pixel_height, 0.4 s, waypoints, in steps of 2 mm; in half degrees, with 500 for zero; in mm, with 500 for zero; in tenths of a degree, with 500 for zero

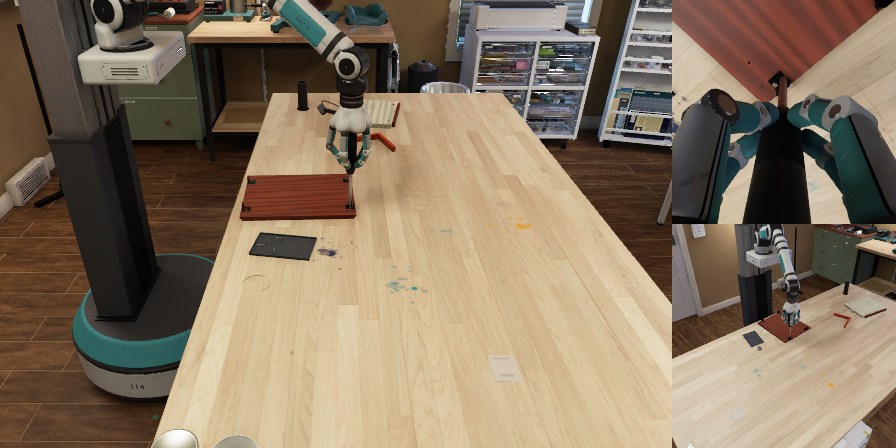R 37 600 1321, 0 100 -2, 100 0 -7, 25, tips 0 -21 145, 18 -6 146, 10 16 145, -13 18 146, -22 -7 146. Base. Camera 1505, 0 52 86, 100 0 0

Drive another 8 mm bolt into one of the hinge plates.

R349162449499500500489t500501499i497501498m498497498r502497498l504501498 B500500500
